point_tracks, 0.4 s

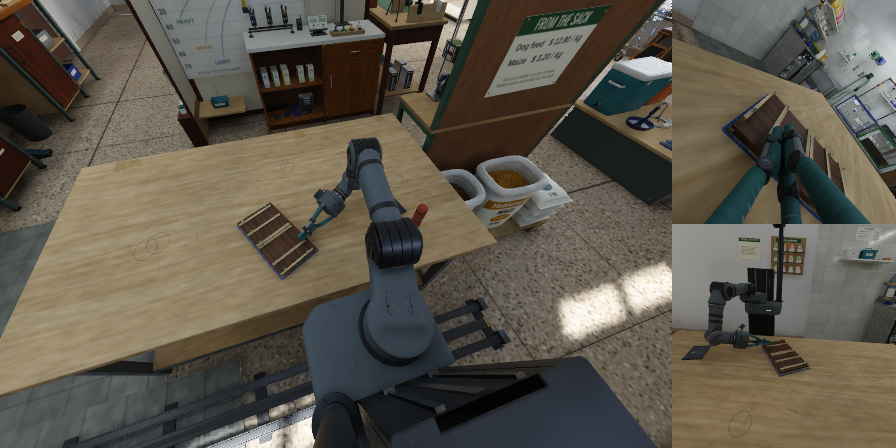R -130 46 844, -66 74 -15, -20 -36 -91, 4. Base. Camera 778, 0 -56 -83
0: (321.8, 211.9, 0.862)
1: (301.6, 236.2, 0.856)
2: (299.4, 234.2, 0.833)
base: (0.000, 0.000, 0.000)

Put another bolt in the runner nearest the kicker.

0: (321.6, 215.1, 0.863)
1: (301.3, 239.2, 0.854)
2: (299.5, 237.7, 0.836)
